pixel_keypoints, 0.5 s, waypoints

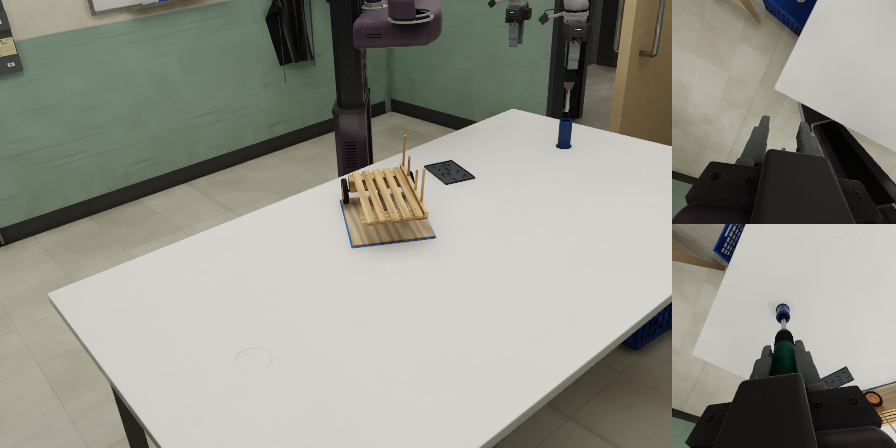R 702 -480 1916, 8 89 46, -11 46 -88, 31. L 631 -639 2251, 8 88 47, -56 43 -71, 40. Base. Camera 794, -8 -88 -47

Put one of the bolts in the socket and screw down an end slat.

R703168467700229467701235471 L678226524673279524679273523 B500500500
